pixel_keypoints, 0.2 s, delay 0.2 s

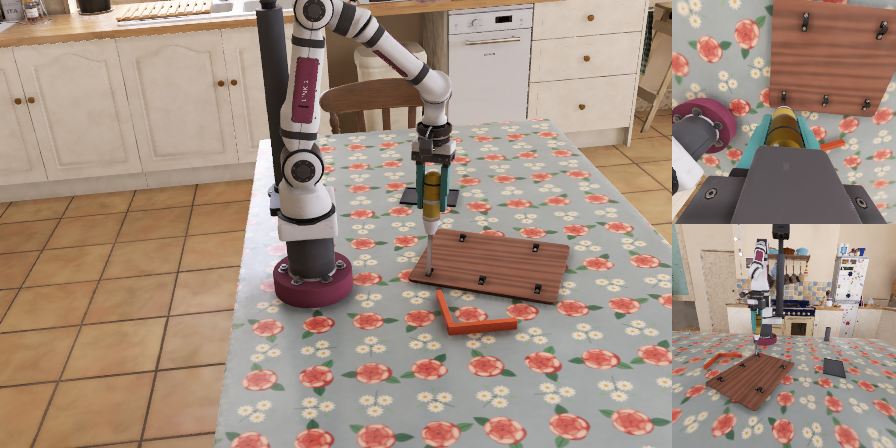R 199 -42 1466, 3 90 43, 92 14 -37, 36. Camera 819, -7 -89 -46

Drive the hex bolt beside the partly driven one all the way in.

R593390494582468495603472497
